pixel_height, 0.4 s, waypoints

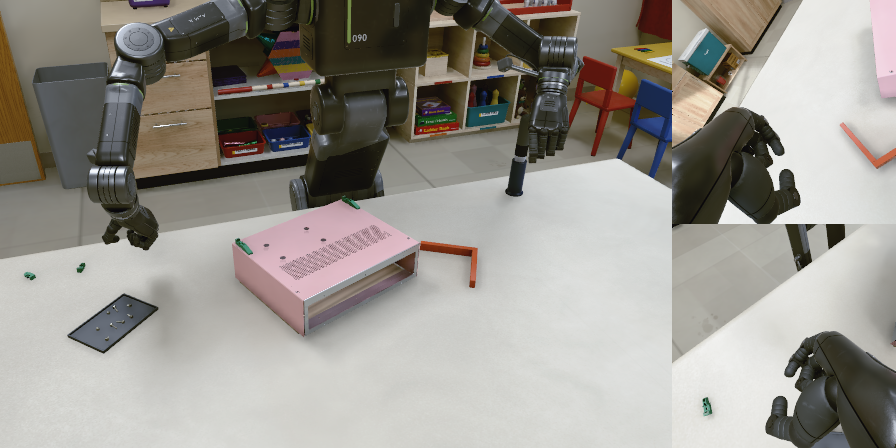R -451 700 1071, -54 84 10, 65 34 68, 14, tips 18 27 106, 17 67 108, 7 44 74, -10 40 66, -21 39 59. L 410 538 1141, 0 100 0, 29 0 96, 8, tips 17 -30 106, 18 -64 108, 6 -43 74, -10 -41 66, -22 -39 59. Base. Camera 792, 0 52 85, 100 0 0

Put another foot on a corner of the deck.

R081247071508483528499t500500500m500500500l500500500 L531159255500500500499t500500500i500500500m500500500r500500500l500500500 B500500500
